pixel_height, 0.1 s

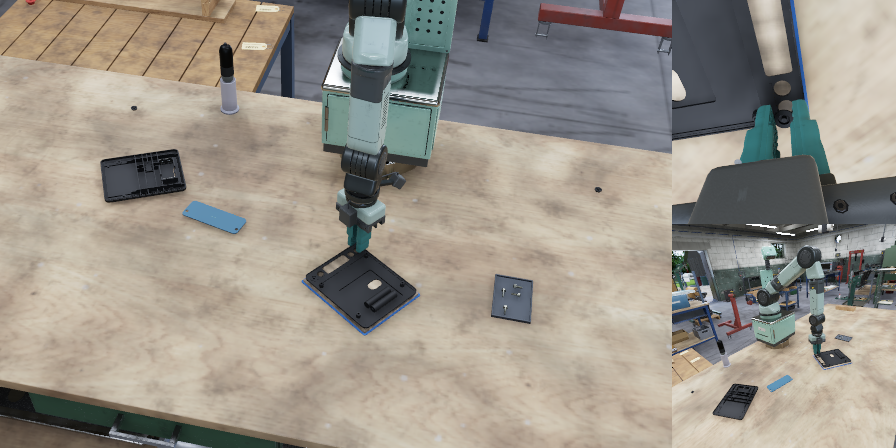R 85 1210 1204, 0 100 -1, -68 0 73, 15. Camera 1249, 2 69 72, 100 -3 0

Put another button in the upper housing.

R357241036500500500497
